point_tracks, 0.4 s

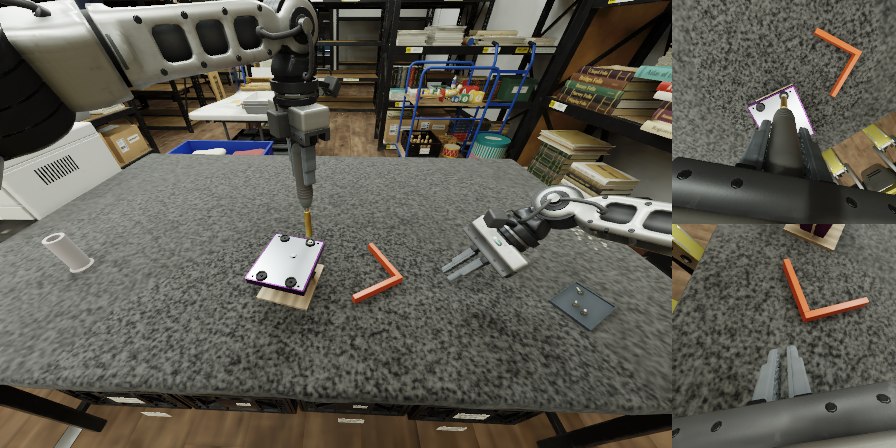R 244 102 482, -62 62 49, -33 -76 56, 9. L -61 -94 427, 0 77 64, 61 51 -61, 32. Base. Camera 464, 0 -77 -64
0: (506.3, 237.7, 0.424)
1: (454.8, 277.3, 0.474)
2: (446.4, 265.2, 0.490)
10: (295.5, 101.6, 0.350)
11: (309.9, 178.3, 0.411)
12: (295.5, 168.0, 0.442)
base: (0.000, 0.000, 0.000)

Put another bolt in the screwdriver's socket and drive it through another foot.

0: (550.6, 239.4, 0.419)
1: (502.9, 283.0, 0.479)
2: (491.0, 271.5, 0.494)
10: (295.4, 101.0, 0.349)
11: (305.2, 174.5, 0.420)
12: (299.6, 170.5, 0.432)
